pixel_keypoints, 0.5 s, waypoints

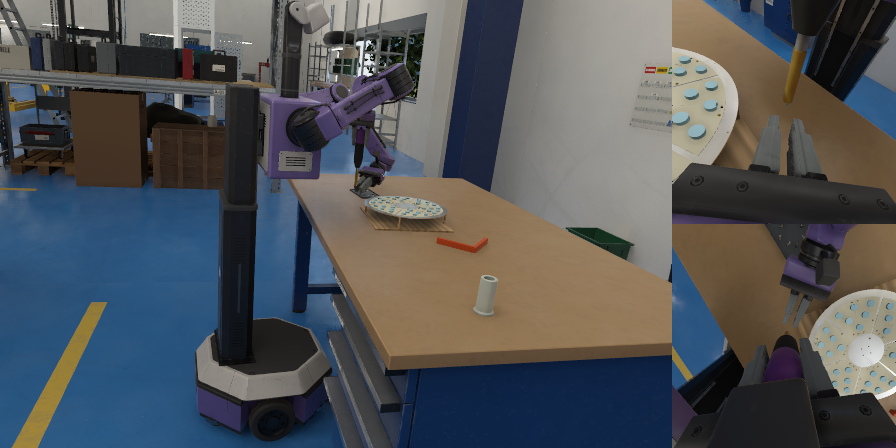R 92 -315 1929, -7 85 52, 99 10 -3, 37. L 94 -143 2004, -54 59 -60, -82 -22 52, 14. Base. Camera 523, 8 -95 -29

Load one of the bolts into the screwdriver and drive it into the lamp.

R545335473538382474544383475 L543406513529442548532444548 B500500500
